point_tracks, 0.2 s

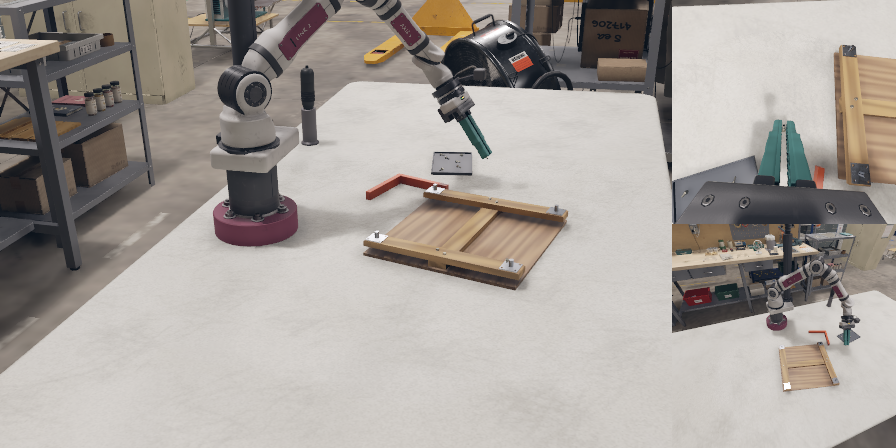R 330 -161 1725, 53 85 8, -50 38 -78, 6. Camera 1419, -4 -91 -41
0: (455.9, 104.1, 1.715)
1: (485.8, 148.7, 1.735)
2: (481.7, 152.4, 1.715)

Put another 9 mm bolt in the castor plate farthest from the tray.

0: (467.8, 103.2, 1.665)
1: (492.5, 153.0, 1.682)
2: (488.1, 155.7, 1.668)
